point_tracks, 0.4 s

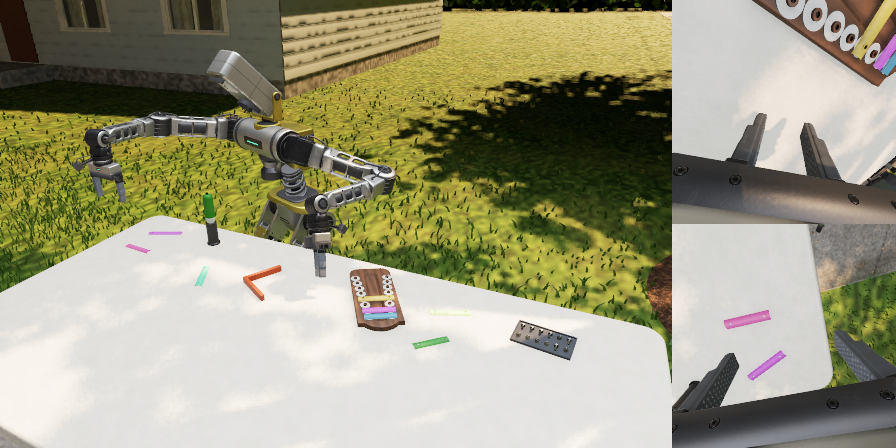R -796 -100 1739, 2 90 43, -87 -20 45, 110. L -47 149 1491, 5 100 -3, 27 -5 -96, 40. Base. Camera 835, -2 -90 -43
0: (102.5, 162.4, 1.687)
1: (122.5, 198.0, 1.710)
2: (98.0, 191.6, 1.769)
10: (317.6, 232.6, 1.495)
11: (322.0, 272.6, 1.462)
12: (317.3, 271.6, 1.520)
base: (0.000, 0.000, 0.000)

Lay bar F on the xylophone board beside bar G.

0: (105.4, 174.1, 1.706)
1: (119.2, 207.5, 1.743)
2: (106.5, 204.1, 1.773)
10: (288.4, 227.5, 1.517)
11: (293.3, 267.2, 1.495)
12: (287.5, 265.2, 1.550)
